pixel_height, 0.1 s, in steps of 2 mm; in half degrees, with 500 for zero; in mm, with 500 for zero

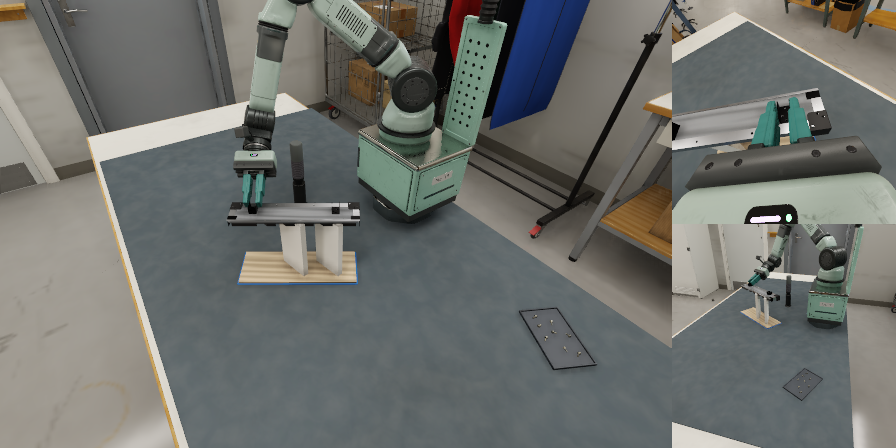R -194 513 691, 0 49 -87, -100 1 0, 18. Camera 1482, 0 65 76, 100 0 0

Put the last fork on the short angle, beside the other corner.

R252201483500500500482
